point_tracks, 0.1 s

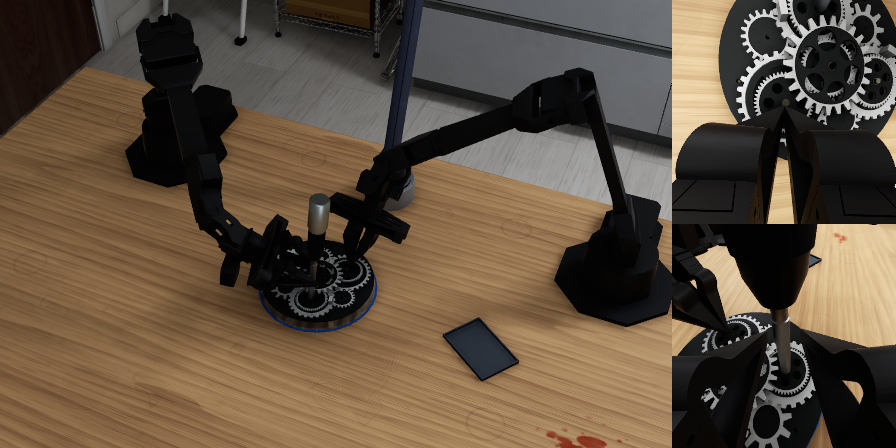R -40 91 1586, 83 50 26, -17 66 -73, 30. L 30 66 1674, -29 86 43, -88 -41 23, 0. Camera 1231, -1 -73 -68
0: (253.0, 241.4, 1.555)
1: (314.8, 265.4, 1.605)
2: (309.4, 285.7, 1.568)
10: (371.5, 202.5, 1.622)
11: (346.6, 257.0, 1.676)
12: (356.3, 261.6, 1.672)

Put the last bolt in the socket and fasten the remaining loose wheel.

0: (257.5, 232.9, 1.571)
1: (318.0, 265.9, 1.603)
2: (306.8, 284.8, 1.568)
10: (371.4, 202.4, 1.622)
11: (346.6, 257.0, 1.676)
12: (356.3, 261.6, 1.672)
